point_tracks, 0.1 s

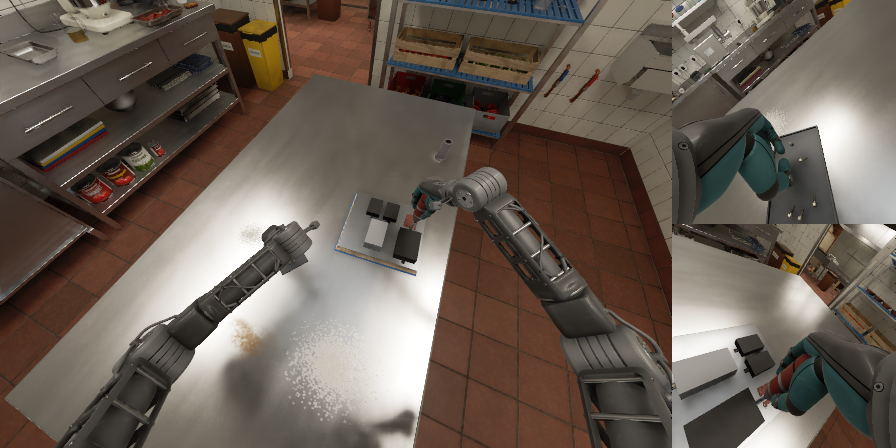R 257 -43 681, -1 57 82, -20 -81 55, 27, tips 15 25 124, 24 66 125, 6 67 125, -10 43 56. L -181 74 757, -1 51 86, 79 54 -31, 2, tips 17 -35 106, 18 -59 108, 6 -43 74, -10 -40 66. Base. Head 0 58. Camera 1476, 0 -52 -85
0: (434.5, 180.4, 0.582)
1: (422.7, 215.0, 0.668)
2: (416.5, 203.1, 0.694)
3: (0.015, 0.025, 0.124)
4: (0.024, 0.066, 0.125)
5: (0.006, 0.067, 0.125)
6: (-0.010, 0.043, 0.056)
10: (273.5, 227.2, 0.654)
11: (283.8, 246.6, 0.753)
12: (279.2, 243.0, 0.760)
13: (0.017, -0.035, 0.106)
14: (0.018, -0.059, 0.108)
15: (0.006, -0.043, 0.074)
16: (-0.010, -0.040, 0.066)
base: (0.000, 0.000, 0.000)
head: (0.001, 1.019)

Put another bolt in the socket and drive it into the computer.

0: (433.9, 181.4, 0.585)
1: (421.3, 213.9, 0.675)
2: (417.0, 205.7, 0.693)
3: (0.018, 0.056, 0.113)
4: (0.021, 0.050, 0.120)
5: (0.006, 0.053, 0.120)
10: (273.5, 227.1, 0.654)
11: (283.8, 246.5, 0.753)
12: (279.2, 243.0, 0.760)
13: (0.017, -0.035, 0.107)
14: (0.018, -0.060, 0.108)
